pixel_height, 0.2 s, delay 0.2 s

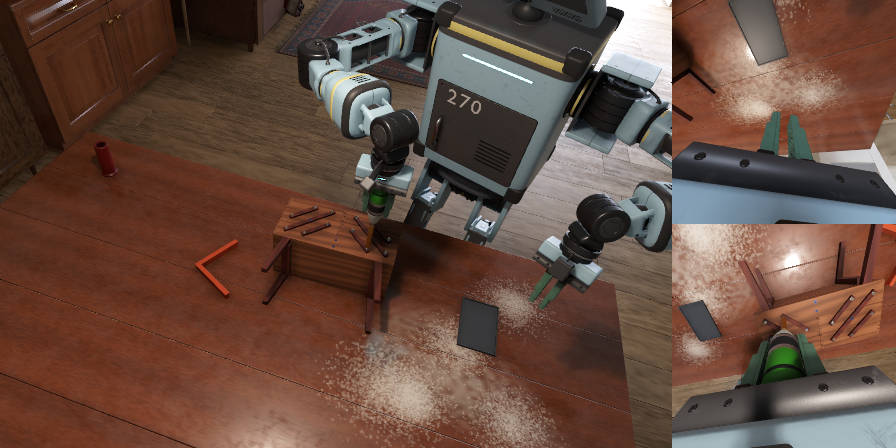R 158 723 739, -1 100 1, -96 -1 29, 37. L 492 767 550, -25 94 -24, 68 -1 -74, 12. Base. Camera 1019, 7 73 69, 100 -9 0

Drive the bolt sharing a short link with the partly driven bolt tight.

R375207295499483501463 L539298252 B500500500
